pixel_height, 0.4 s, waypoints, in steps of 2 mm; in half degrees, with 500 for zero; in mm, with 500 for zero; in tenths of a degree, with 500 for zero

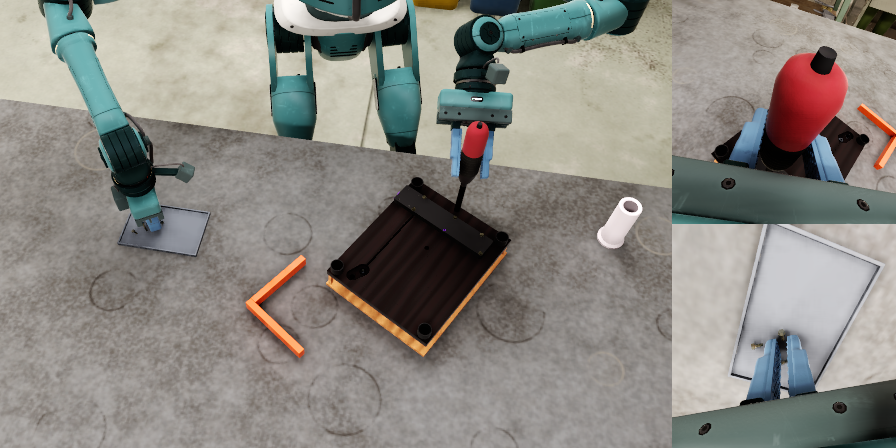R -330 1051 680, 0 100 1, 37 0 -93, 9. L 213 850 646, -7 50 -86, -100 0 8, 34. Base. Camera 1830, 0 84 54, 100 0 0

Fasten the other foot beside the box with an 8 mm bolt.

R153221387500500500501 L469169490500500500476 B500500500
